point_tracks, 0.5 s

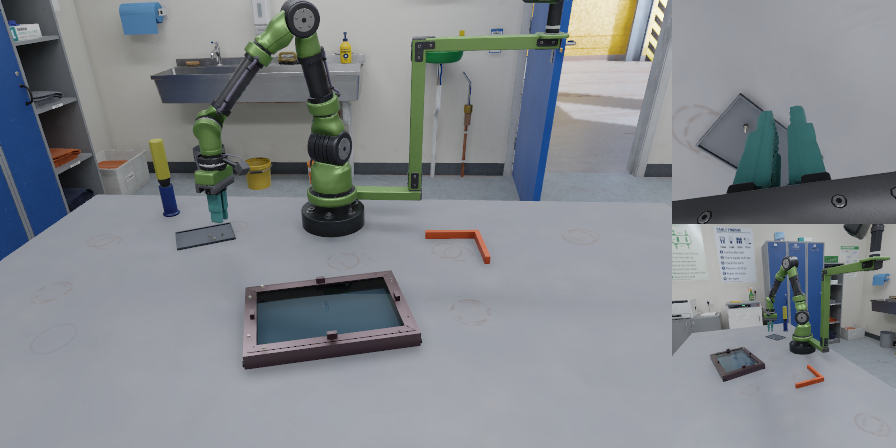R -284 -20 1161, 2 92 39, -30 38 -88, 13. Camera 581, -4 -89 -45
0: (212.6, 167.4, 1.113)
1: (221.9, 212.4, 1.175)
2: (215.0, 217.4, 1.146)

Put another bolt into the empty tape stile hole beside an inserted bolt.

0: (200.6, 169.6, 1.189)
1: (218.4, 211.8, 1.242)
2: (208.3, 216.4, 1.220)
